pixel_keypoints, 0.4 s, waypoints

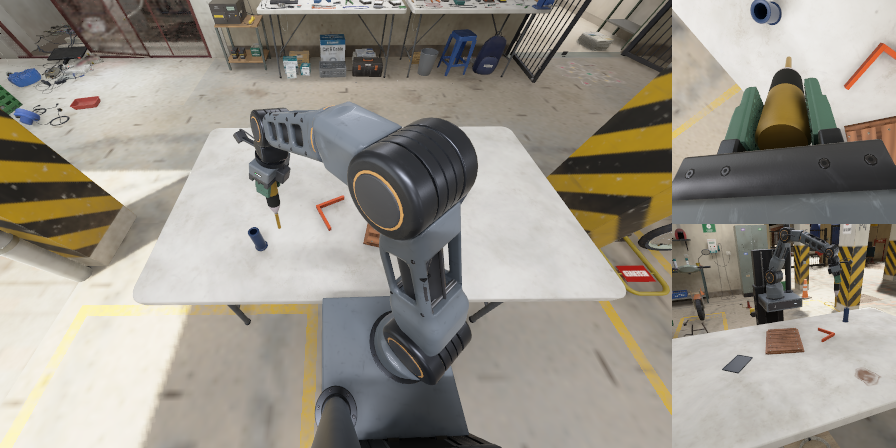R -183 -104 611, -29 49 82, 42 -71 57, 37. Base. Camera 773, 0 -55 -83

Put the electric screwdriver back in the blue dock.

R385402492389459503397440492
